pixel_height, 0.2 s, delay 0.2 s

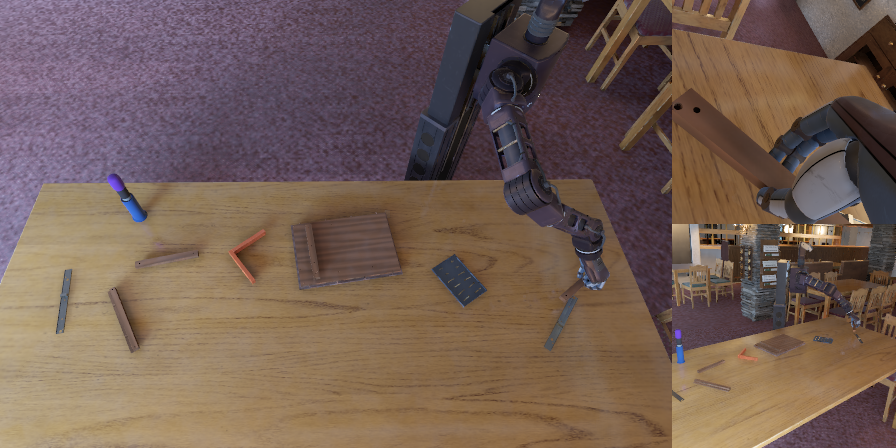R 756 1121 505, 0 100 0, 60 0 -80, 18, tips 13 24 104, 20 54 106, 6 54 105, -8 35 51, -18 34 46. Base. Camera 1180, 1 85 52, 100 -2 0

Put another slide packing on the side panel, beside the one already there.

R587276075500500500485t500504499i500498499m500498499r500500500l500500500 B500500500
